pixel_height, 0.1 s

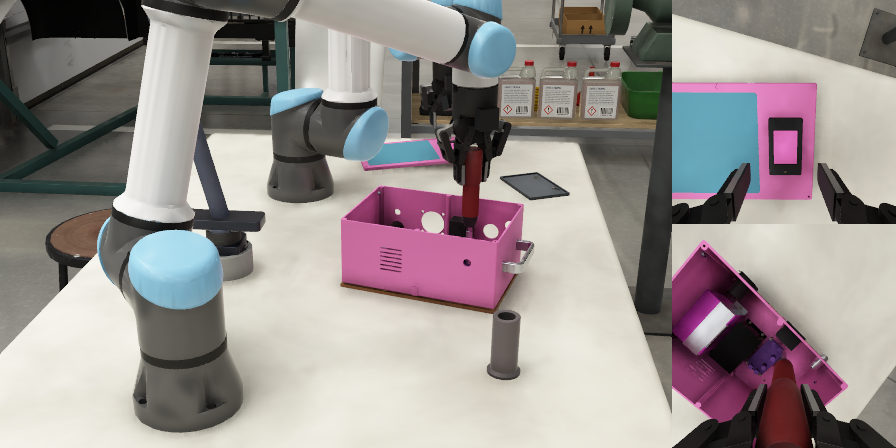R 223 493 1438, 0 100 0, 93 0 36, 37. L 267 594 2125, 4 100 0, 99 -4 10, 66. Camera 690, -1 38 93, 100 2 0

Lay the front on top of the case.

R470171193500500500491 L448117095
